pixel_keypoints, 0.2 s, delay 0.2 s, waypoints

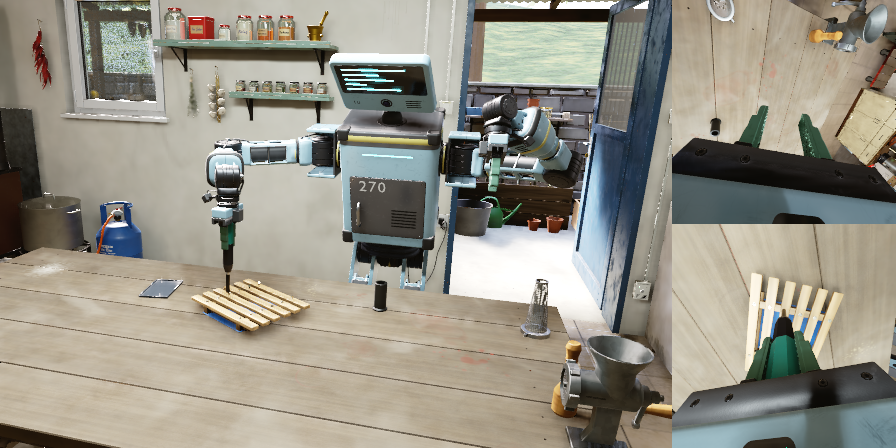R -330 61 1600, -5 96 26, 30 -23 92, 29. L 416 -104 1380, -13 98 -16, -21 -18 -96, 44. Base. Camera 691, 3 -96 -26

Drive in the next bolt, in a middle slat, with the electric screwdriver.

R392477502391535511394532494 L658375500656435500654445500 B500501500
